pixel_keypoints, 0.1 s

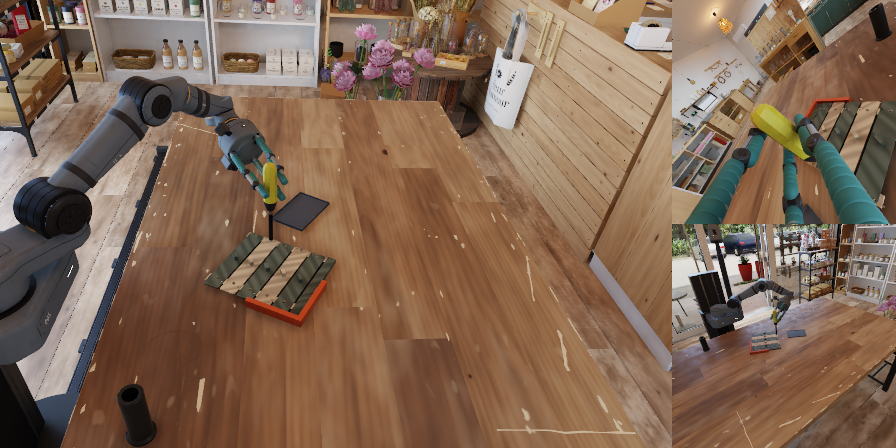R -136 -80 1152, 54 70 -47, -82 31 -49, 45. Base. Camera 802, 6 -80 -60

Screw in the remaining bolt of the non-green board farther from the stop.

R415397501449442498430452504
